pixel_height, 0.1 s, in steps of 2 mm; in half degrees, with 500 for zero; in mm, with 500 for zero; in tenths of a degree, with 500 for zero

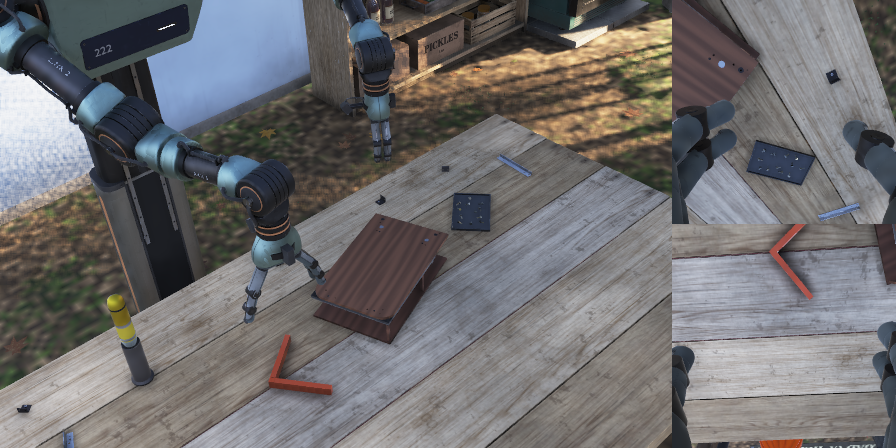R -168 944 979, 0 100 0, 78 0 62, 126, tips 0 -75 146, 12 74 147, -12 74 147. L 22 1009 1531, 0 100 0, -11 0 99, 78, tips 0 52 146, 12 -43 147, -12 -43 147. Base. Camera 2012, -5 63 78, 100 8 0

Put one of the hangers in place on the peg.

R283293534500500500500 L378146495500468500486t500491500i500505500m500505500 B500500500
